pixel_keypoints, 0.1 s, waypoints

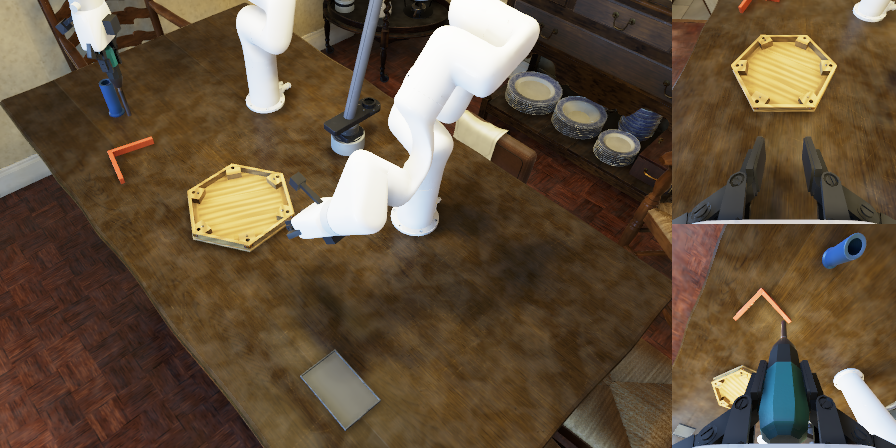R -582 -423 1381, 2 64 76, 21 -75 63, 34. L -77 -8 1210, -52 4 85, 71 -54 45, 40. Camera 1084, 0 -64 -77

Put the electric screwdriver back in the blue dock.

R248171516262242519269230512 L492489500473484499456503501
